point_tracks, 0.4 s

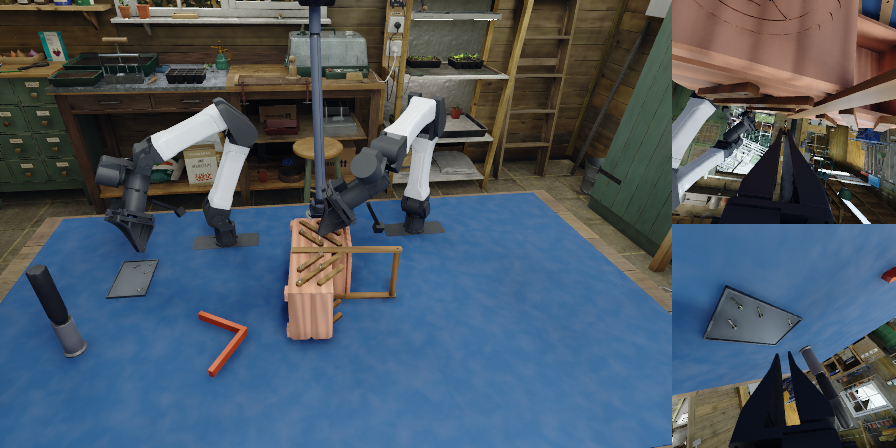R -514 63 1068, -14 98 -10, 84 7 -54, 12. L -31 19 974, -84 51 18, 15 54 -83, 6. Camera 744, 2 -83 -55
0: (148.7, 202.5, 1.080)
1: (136.5, 246.4, 1.077)
2: (143.5, 247.7, 1.059)
10: (364.6, 204.9, 0.952)
11: (322.6, 233.9, 0.963)
12: (321.3, 227.9, 0.984)

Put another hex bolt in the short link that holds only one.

0: (151.7, 209.4, 1.130)
1: (136.0, 250.2, 1.126)
2: (144.6, 252.6, 1.115)
10: (364.6, 204.9, 0.952)
11: (322.5, 233.2, 0.965)
12: (321.5, 228.6, 0.982)
